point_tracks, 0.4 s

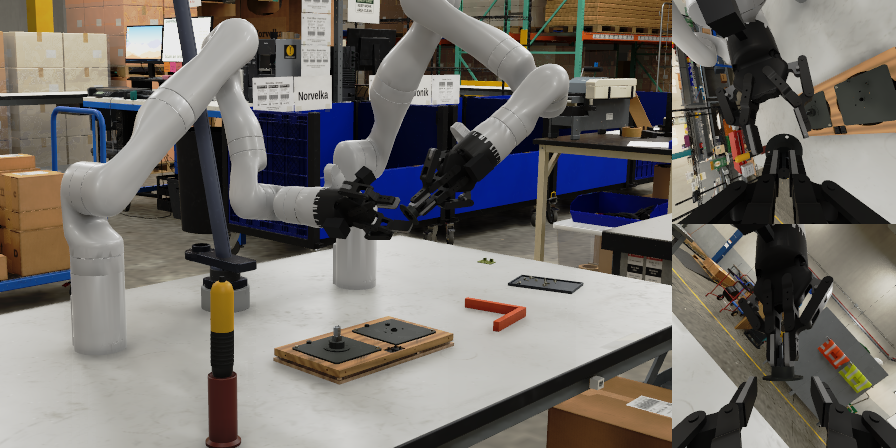R 101 -16 1598, 82 9 -56, -39 -63 -67, 57. L 153 -40 1592, -74 64 -20, 55 75 38, 9. Camera 1275, 1 -98 -18
0: (336.4, 208.1, 1.666)
1: (400.9, 227.6, 1.624)
2: (385.4, 199.0, 1.572)
10: (472.8, 156.4, 1.616)
11: (427.9, 206.4, 1.598)
12: (419.3, 193.8, 1.587)

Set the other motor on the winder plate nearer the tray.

0: (326.2, 210.6, 1.645)
1: (388.9, 231.6, 1.593)
2: (370.4, 202.2, 1.545)
10: (477.2, 151.3, 1.621)
11: (432.8, 201.1, 1.602)
12: (426.3, 192.6, 1.596)
